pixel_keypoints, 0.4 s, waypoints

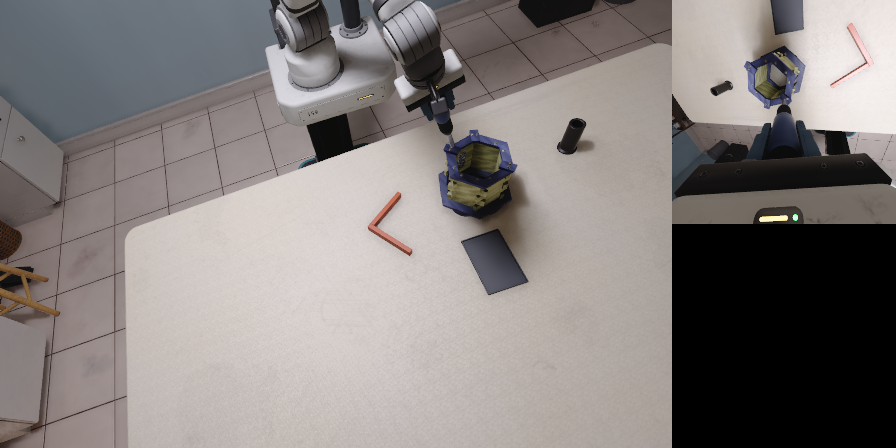R 205 -229 815, 40 25 88, -87 42 28, 34. Base. Camera 937, -17 -50 -85

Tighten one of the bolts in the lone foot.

R654246462661311470642324458 B500500500
